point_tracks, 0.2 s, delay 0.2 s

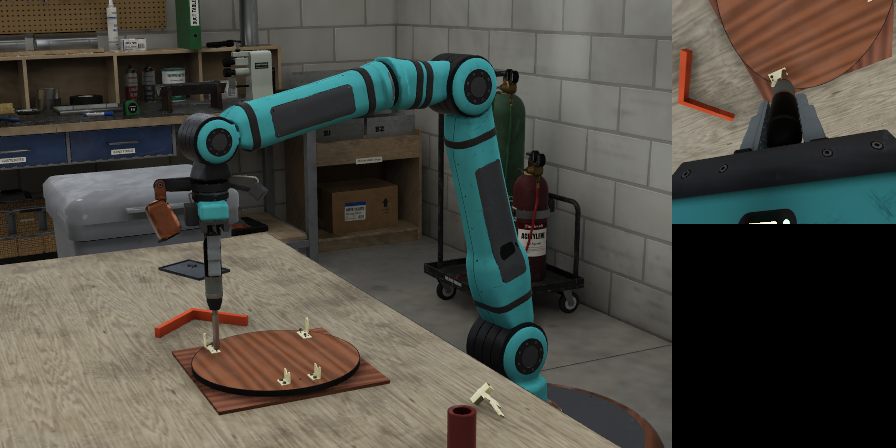R -215 74 1739, 1 98 22, 24 21 -95, 31. Camera 644, -2 -97 -23
0: (209.4, 197.9, 1.713)
1: (210.3, 261.7, 1.763)
2: (213.9, 268.9, 1.715)

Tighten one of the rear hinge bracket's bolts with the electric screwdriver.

0: (209.4, 200.1, 1.712)
1: (211.3, 265.7, 1.749)
2: (212.7, 268.7, 1.730)
